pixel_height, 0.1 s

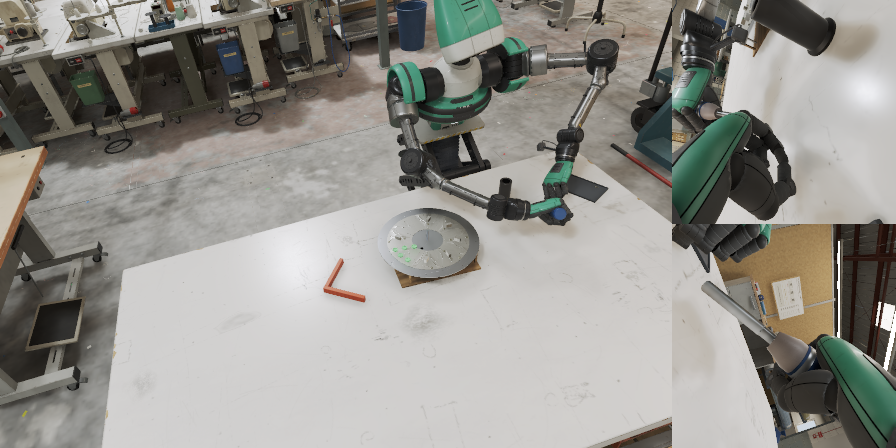R 568 984 1015, 66 58 -47, 75 -53 39, 0, tips 35 64 103, 20 37 69, 6 36 69, -9 31 64, -22 30 62. L 611 1054 1208, 21 91 -37, 80 6 59, 0, tips 18 -39 106, 19 -52 108, 7 -45 62, -10 -43 56, -22 -41 51. Base. Camera 1064, -8 66 75, 99 13 0

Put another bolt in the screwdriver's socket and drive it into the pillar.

R571226076501499500500t499502499i501507487m499507488r499510492l500509486 L555202013497519498500t501495498i501505497m500501500r500500499l501501501 B500500500
